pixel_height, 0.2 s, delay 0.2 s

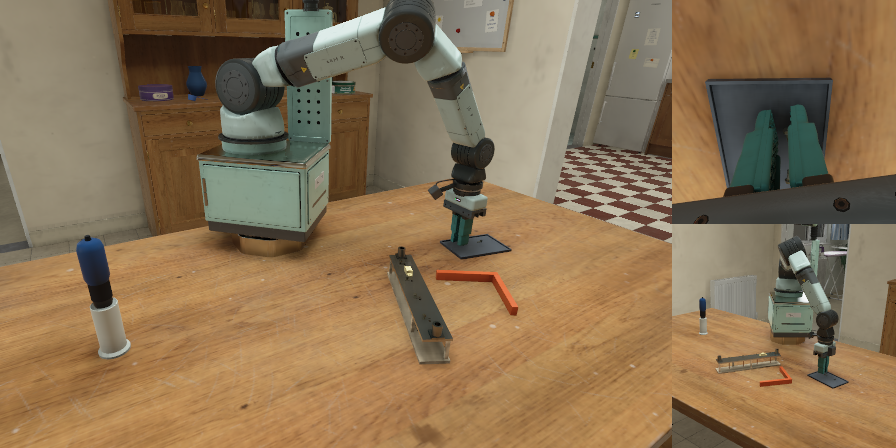R 319 446 948, 0 100 0, -48 0 88, 13. Camera 472, 1 40 92, 100 -2 0

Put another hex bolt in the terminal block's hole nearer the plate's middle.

R458240018
